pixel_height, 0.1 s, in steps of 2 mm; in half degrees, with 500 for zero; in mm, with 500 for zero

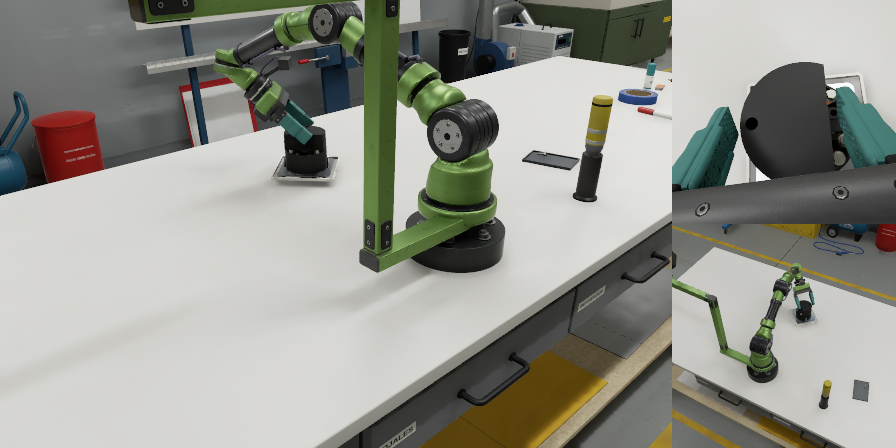R -75 405 1298, 72 69 1, -1 2 -100, 80. Camera 1269, -1 44 90, 100 2 0

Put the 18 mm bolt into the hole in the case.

R301121440
